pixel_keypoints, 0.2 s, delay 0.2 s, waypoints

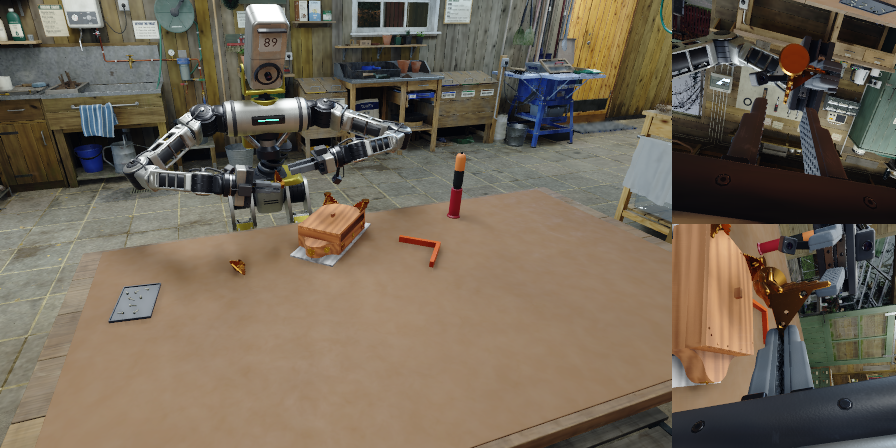R -178 -108 1236, 95 3 32, 16 -91 -39, 3. L -131 -168 1271, -94 29 -17, 28 42 -86, 30. Base. Camera 1407, 0 -90 -44

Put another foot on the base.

R399441500439448499440441502 L488405496452423499450418490 B500500500
